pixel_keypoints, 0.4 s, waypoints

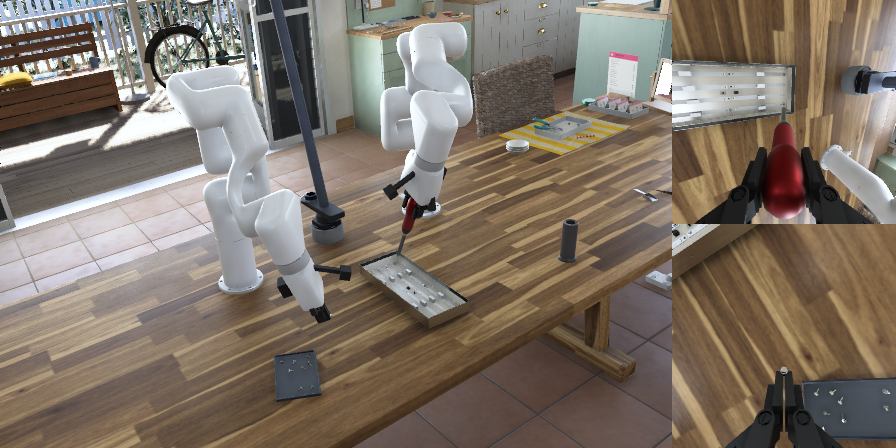R -35 201 1418, 37 77 52, 5 54 -84, 2. L 197 -48 1563, -14 66 73, -49 -69 53, 35. Camera 920, -8 -88 -46

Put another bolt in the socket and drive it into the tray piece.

R478584544511619539513624544 L588419500575466494579474506
